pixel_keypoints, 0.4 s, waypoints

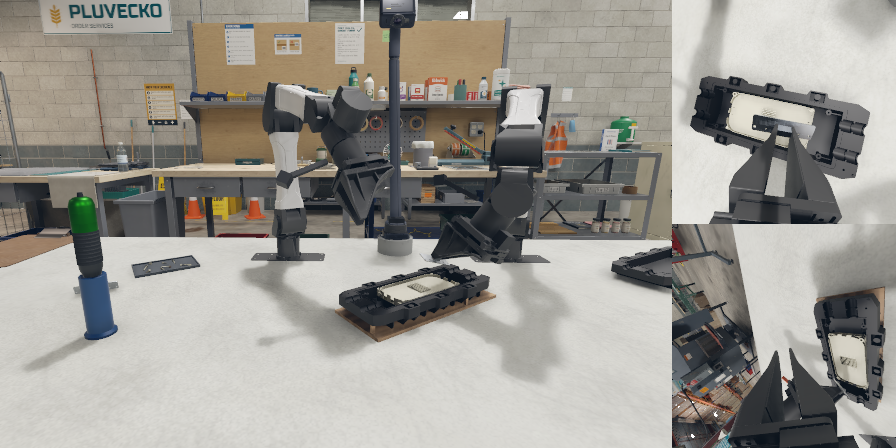R 38 -13 597, 41 81 -43, -25 55 80, 15. L 203 57 715, -47 79 39, 77 16 61, 17. Camera 312, 0 -98 -22

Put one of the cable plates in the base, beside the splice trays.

R460386463474455432476476437 L633459527613545497599538522
